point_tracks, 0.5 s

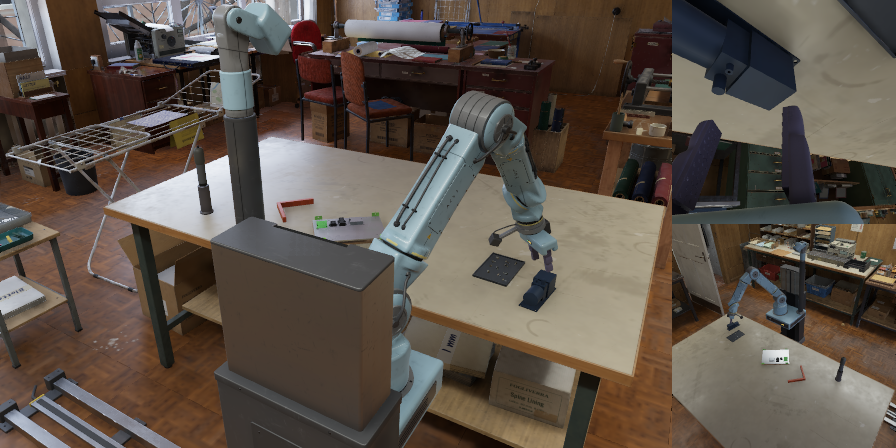R 509 81 1363, 32 82 48, -24 -42 88, 50. Base. Camera 1543, -2 -90 -44
0: (528.0, 216.2, 1.305)
1: (543.1, 261.7, 1.332)
2: (527.6, 248.7, 1.393)
base: (0.000, 0.000, 0.000)

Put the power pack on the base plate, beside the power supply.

0: (535.9, 217.3, 1.293)
1: (545.9, 263.8, 1.327)
2: (523.1, 252.1, 1.381)
